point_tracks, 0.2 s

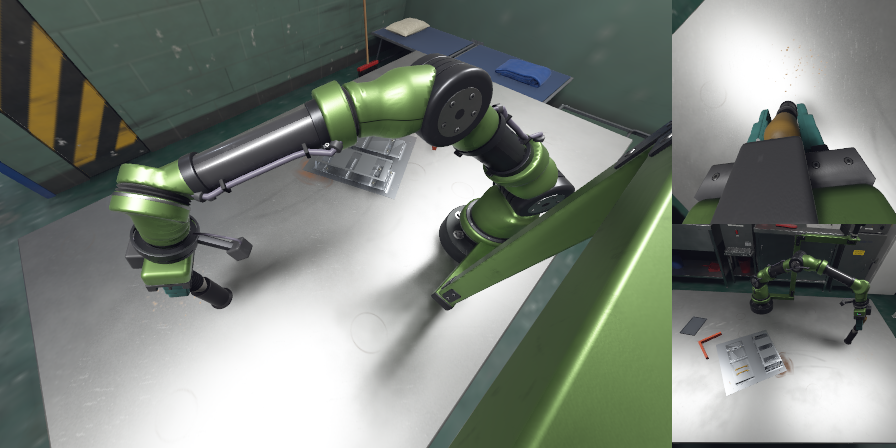R -269 93 388, -39 56 73, -23 -83 51, 37. Camera 531, 0 -52 -85
0: (169.6, 242.6, 0.300)
1: (177.7, 293.3, 0.373)
2: (181.7, 261.6, 0.402)

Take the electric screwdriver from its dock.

0: (155.2, 231.9, 0.275)
1: (167.3, 285.3, 0.350)
2: (171.6, 257.7, 0.374)
